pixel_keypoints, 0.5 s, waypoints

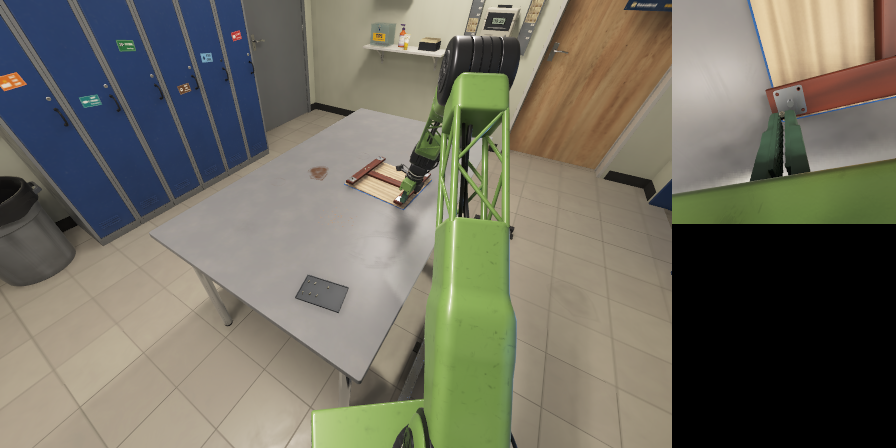R 290 -97 1176, -16 64 75, 62 -52 59, 6. Base. Head -5 42. Camera 748, 0 -74 -67

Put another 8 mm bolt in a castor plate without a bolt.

R575435500564467503566465497 B500500500 E501500
